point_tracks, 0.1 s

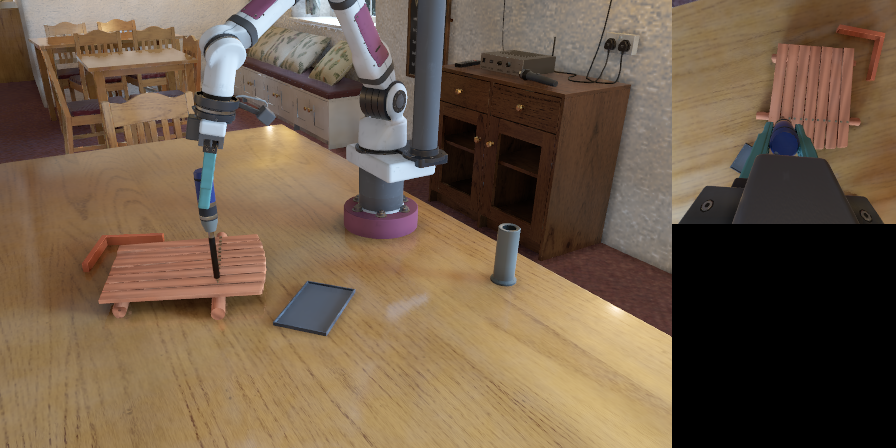R -220 -46 976, -19 91 38, -13 -40 90, 30. Camera 550, -1 -91 -41
0: (212.5, 126.8, 0.931)
1: (203.2, 201.2, 0.954)
2: (205.3, 190.4, 0.999)

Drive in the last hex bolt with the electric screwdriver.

0: (212.6, 127.9, 0.932)
1: (203.6, 201.2, 0.959)
2: (205.2, 192.5, 0.996)
